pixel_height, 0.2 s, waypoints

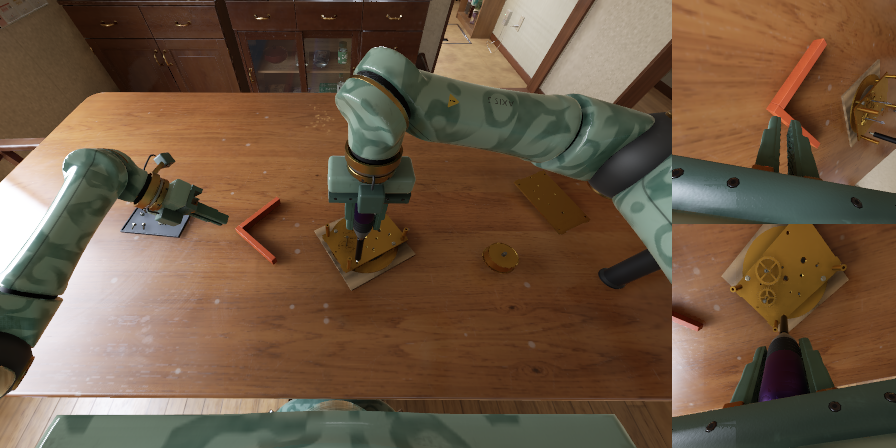R 46 354 253, 0 100 -1, 100 0 -2, 33. L -258 467 339, 60 79 12, 80 -57 -19, 9. Base. Head 0 55. Camera 533, 0 82 57, 100 0 0

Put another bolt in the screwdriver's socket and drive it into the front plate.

R362220180500500500467 L210218061515526517501
